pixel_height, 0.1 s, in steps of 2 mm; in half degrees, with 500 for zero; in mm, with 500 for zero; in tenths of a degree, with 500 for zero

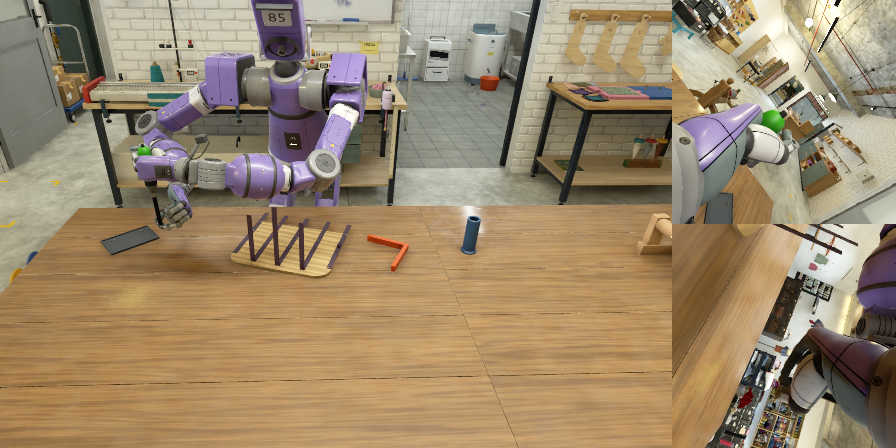R -459 642 1068, -51 24 -83, 84 -7 -54, 0, tips 18 38 106, 19 50 108, 7 45 63, -11 44 56. L -499 453 1129, -64 -1 77, 77 2 64, 0, tips 35 -65 102, 20 -39 66, 6 -38 66, -10 -35 60. Base. Camera 1547, 1 50 86, 100 -2 0

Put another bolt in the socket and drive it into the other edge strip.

R159227453500511500501t500511494i502490492m500500500r500500500 L138152547500500500500t500499499i501492492m500492494r500491494 B500500500
